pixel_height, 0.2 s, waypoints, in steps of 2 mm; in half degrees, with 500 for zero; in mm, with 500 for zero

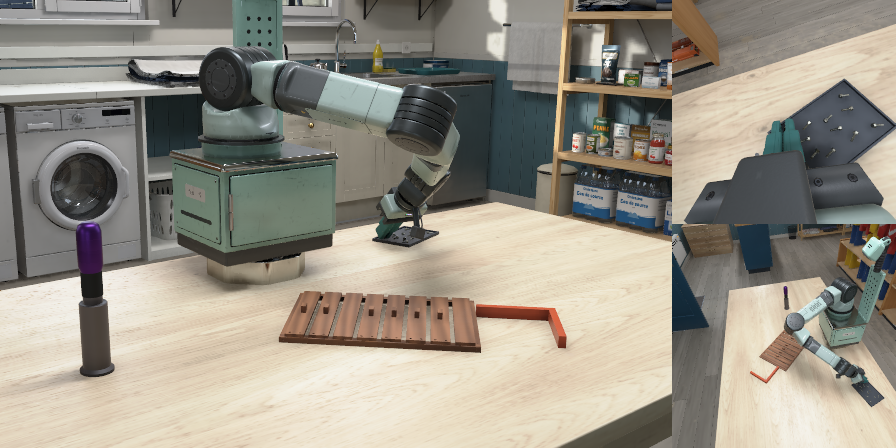R 115 460 1822, -35 71 61, 87 0 50, 6. Camera 1243, 0 24 97, 100 -1 0

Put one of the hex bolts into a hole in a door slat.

R386226397498504501495
